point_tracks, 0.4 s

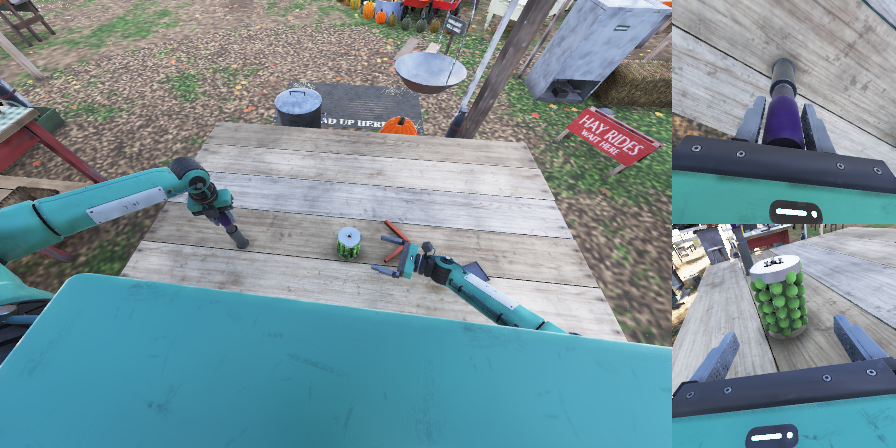R 153 100 784, -91 -23 35, 38 -78 49, 110. L -366 -13 740, 0 53 85, 97 -20 12, 42. Base. Camera 792, 0 -53 -85
0: (413.9, 261.3, 0.743)
1: (373.0, 267.8, 0.753)
2: (383.7, 236.5, 0.816)
10: (206.2, 196.2, 0.638)
11: (233.6, 217.3, 0.743)
12: (214.4, 221.0, 0.736)
base: (0.000, 0.000, 0.000)

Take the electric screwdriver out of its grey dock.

0: (413.9, 261.3, 0.743)
1: (373.0, 267.7, 0.753)
2: (383.6, 236.4, 0.816)
10: (206.2, 196.4, 0.637)
11: (230.9, 217.8, 0.742)
12: (217.1, 220.5, 0.737)
